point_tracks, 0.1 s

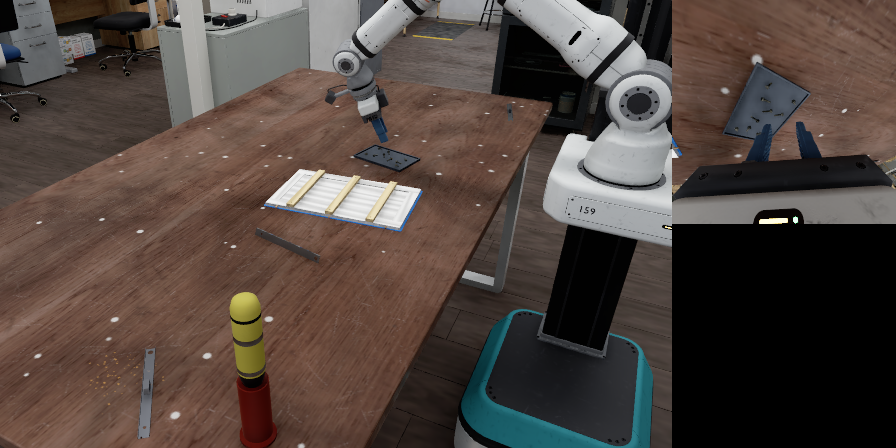R 123 -237 1473, 40 71 57, 2 -63 77, 34. Base. Camera 603, 0 -86 -51
0: (364.8, 93.6, 1.404)
1: (382.3, 137.6, 1.452)
2: (381.4, 127.2, 1.494)
base: (0.000, 0.000, 0.000)

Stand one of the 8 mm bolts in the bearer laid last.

0: (358.9, 97.2, 1.409)
1: (381.9, 136.0, 1.464)
2: (379.1, 128.4, 1.495)
